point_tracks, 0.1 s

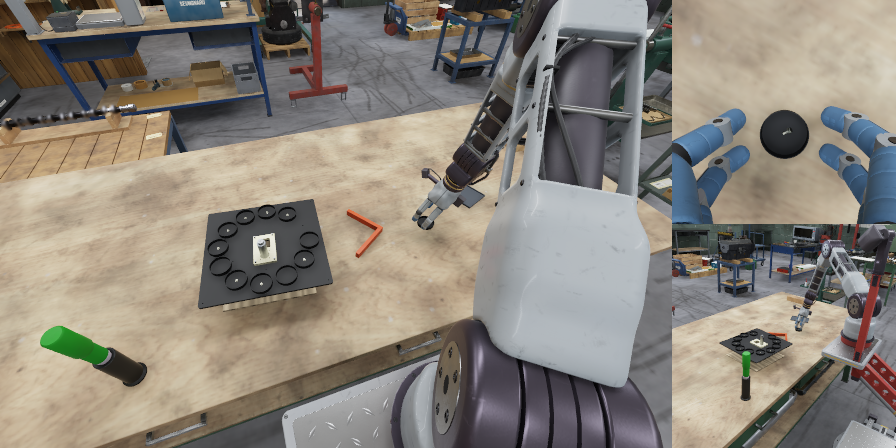R 286 -29 893, -19 52 83, 68 -54 49, 63, tips 19 -40 147, 18 39 147, -18 40 146, -18 -40 147. Base. Head -18 48. Camera 684, 0 -67 -74
0: (445.9, 190.1, 0.793)
1: (419.2, 220.8, 0.873)
2: (433.0, 206.8, 0.914)
3: (0.019, -0.040, 0.147)
4: (0.018, 0.039, 0.147)
5: (-0.018, 0.040, 0.146)
6: (-0.018, -0.040, 0.147)
base: (0.000, 0.000, 0.000)
head: (-0.314, 0.837)

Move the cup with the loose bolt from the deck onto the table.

0: (452.1, 194.6, 0.786)
1: (419.2, 220.2, 0.870)
2: (433.2, 206.1, 0.911)
4: (0.018, 0.040, 0.147)
head: (-0.312, 0.837)
